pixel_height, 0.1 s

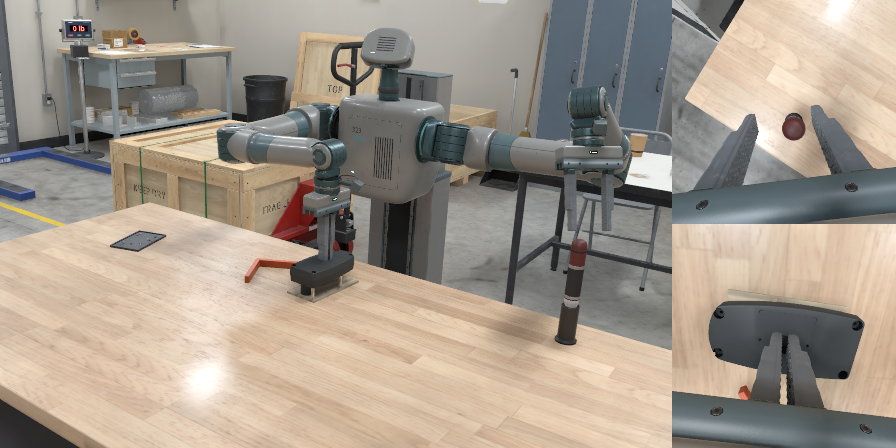R -5 639 1701, 0 100 0, -64 0 -77, 7. L 549 454 1434, 3 94 -34, -100 1 -8, 63. Camera 730, 1 31 95, 100 -3 0

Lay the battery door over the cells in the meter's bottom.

R324255087500500500514 L588224276
